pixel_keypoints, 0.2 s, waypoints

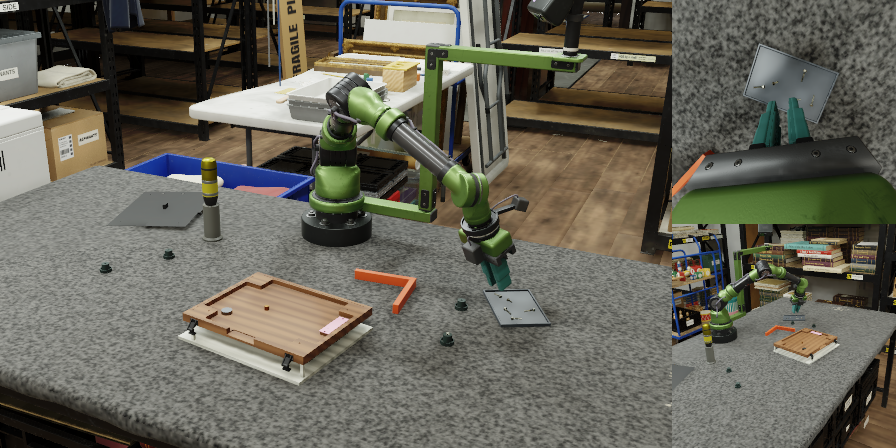R 313 107 1545, 35 76 54, 55 30 -78, 16. Camera 731, 1 -93 -36

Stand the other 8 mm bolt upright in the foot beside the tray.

R638509507653570507667584500
